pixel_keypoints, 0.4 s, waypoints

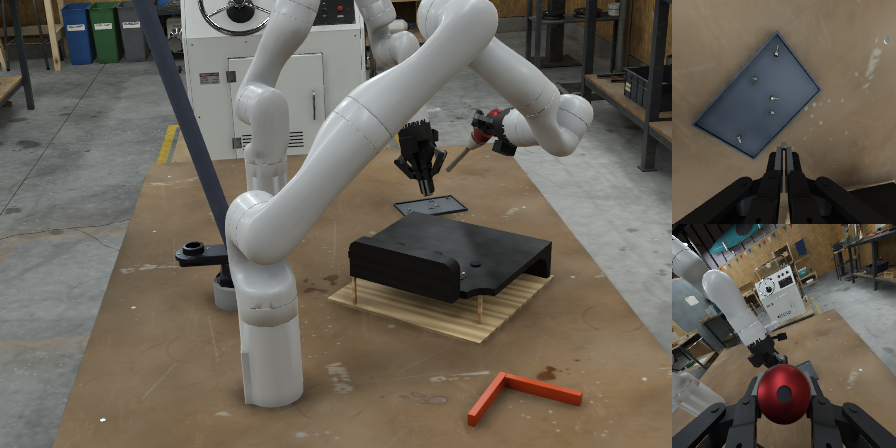R 309 -194 1880, -26 -9 96, 91 30 27, 37. L 204 -89 2112, 23 96 17, 84 -11 -53, 2. Camera 814, -4 -92 -38

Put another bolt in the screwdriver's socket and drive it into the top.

R673362510637356510657368508 L578359497592436497587436497
